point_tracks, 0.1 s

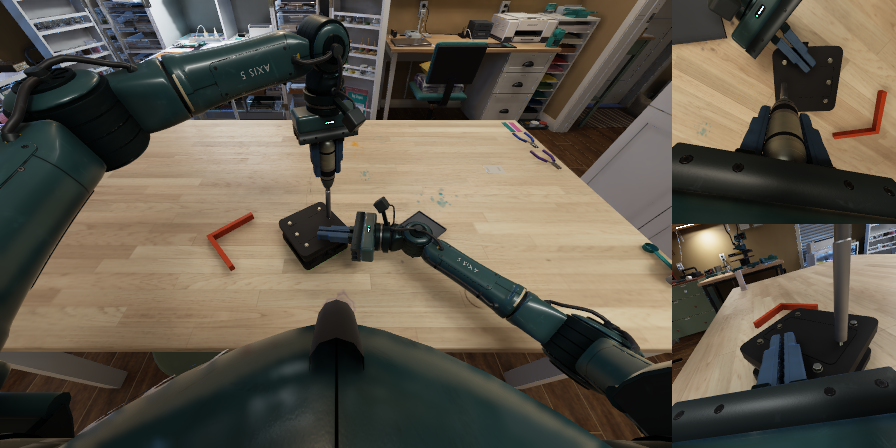R -29 22 558, -98 -6 20, 18 -73 66, 4. L -19 -117 494, 0 67 74, -94 25 -23, 33. Base. Head 0 48. Camera 1269, 0 -67 -74
0: (374.0, 235.6, 0.534)
1: (321.4, 236.0, 0.550)
2: (323.6, 228.4, 0.566)
10: (324.0, 107.5, 0.404)
11: (313.9, 169.4, 0.488)
12: (337.8, 164.4, 0.500)
base: (0.000, 0.000, 0.000)
head: (0.002, 0.839)

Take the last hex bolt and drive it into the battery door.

0: (374.1, 236.9, 0.536)
1: (321.7, 238.3, 0.553)
2: (324.1, 229.6, 0.571)
10: (324.1, 111.6, 0.410)
11: (321.6, 170.6, 0.497)
12: (330.6, 168.7, 0.501)
